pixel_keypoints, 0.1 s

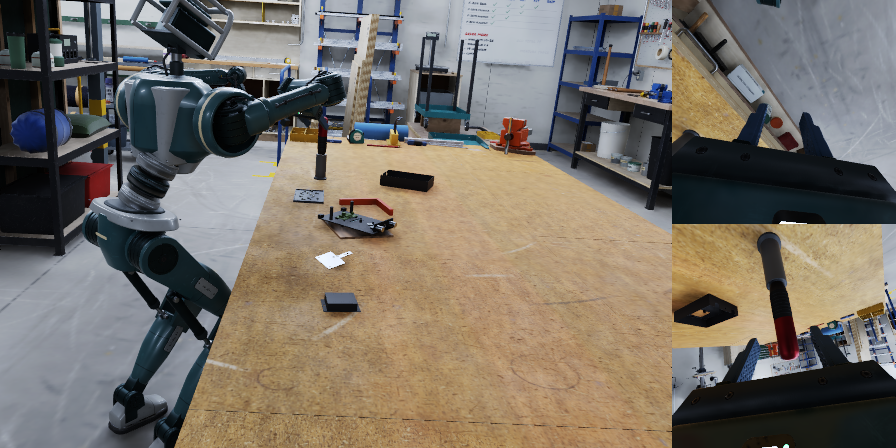R -69 -352 2144, 40 42 81, -82 -22 52, 70. L -363 -327 2208, -6 95 29, -72 -25 65, 46. Base. Camera 511, 6 -95 -30

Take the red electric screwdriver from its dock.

R465326502490358502470352502 B500500500
